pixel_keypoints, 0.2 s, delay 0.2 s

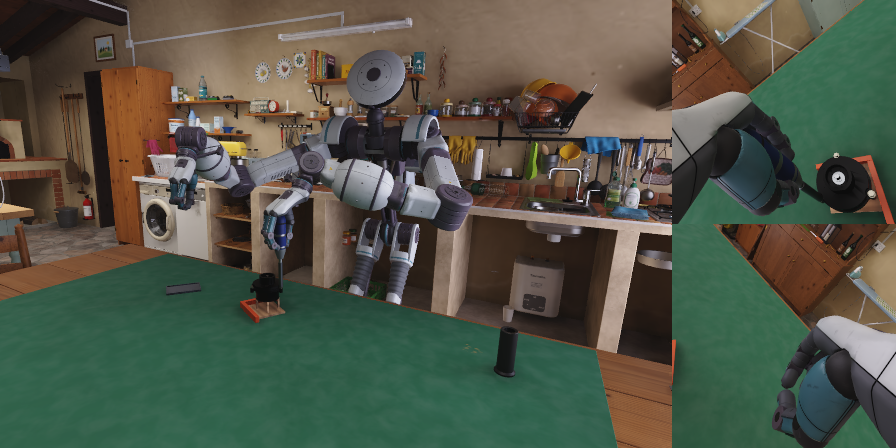R -480 -46 1238, -3 98 21, -6 21 -98, 0, tips 24 46 134, 27 71 136, 8 54 93. L -169 56 1169, -3 98 19, 60 -14 79, 27, tips 21 -34 153, 33 -80 154, 9 -82 154. Base. Camera 531, 2 -98 -21

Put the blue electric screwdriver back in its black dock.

R348421500t500500500i500500500m500500500 L443464499447521494440523504t502473492i499512496m500515495 B500500500
